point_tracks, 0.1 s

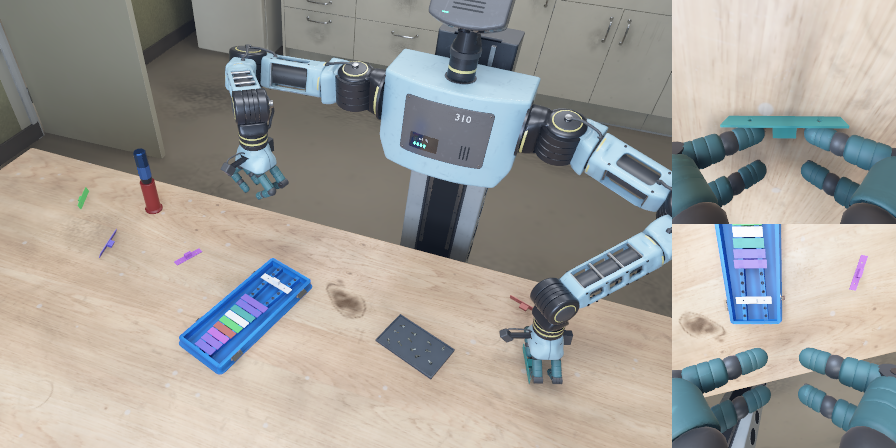R -174 -68 1198, -2 75 66, -81 -41 43, 23, tips 19 -20 109, 19 19 109, -19 20 109, -19 -19 109. L 440 310 1152, 12 75 66, 11 -67 74, 30, tips 19 23 109, 19 -23 109, -19 -23 109, -19 23 109. Base. Camera 987, 3 -74 -67
0: (253.6, 148.1, 1.118)
1: (265.0, 196.7, 1.188)
2: (250.7, 189.4, 1.207)
3: (0.019, -0.020, 0.109)
4: (0.019, 0.019, 0.109)
5: (-0.019, 0.020, 0.109)
6: (-0.019, -0.019, 0.109)
10: (545.8, 332.4, 1.073)
11: (535.9, 356.4, 1.170)
12: (539.9, 376.3, 1.133)
13: (0.019, 0.023, 0.109)
14: (0.019, -0.023, 0.109)
15: (-0.019, -0.023, 0.109)
16: (-0.019, 0.023, 0.109)
base: (0.000, 0.000, 0.000)

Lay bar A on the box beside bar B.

0: (253.6, 148.1, 1.118)
1: (265.0, 196.7, 1.188)
2: (250.7, 189.3, 1.207)
4: (0.019, 0.019, 0.108)
5: (-0.019, 0.019, 0.108)
10: (540.5, 331.5, 1.073)
11: (531.0, 355.6, 1.171)
12: (534.8, 375.5, 1.134)
